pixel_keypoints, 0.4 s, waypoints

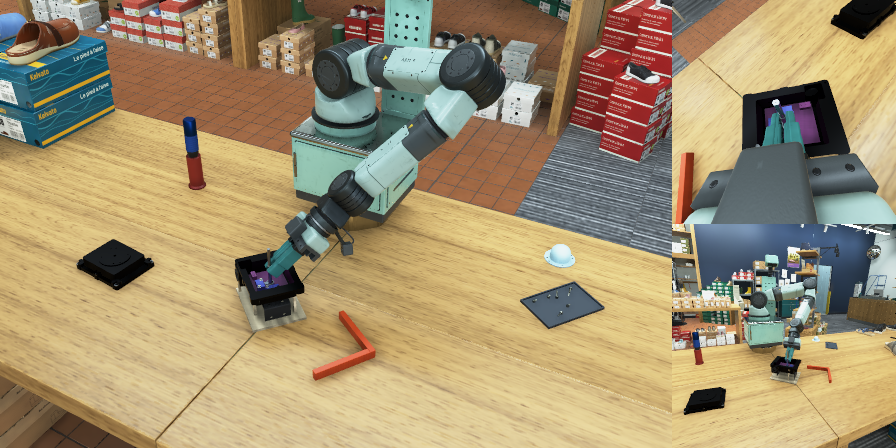R -128 91 1408, -71 69 15, -35 -53 77, 7. Camera 973, 0 -82 -57

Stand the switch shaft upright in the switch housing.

R479505500441572496435555504
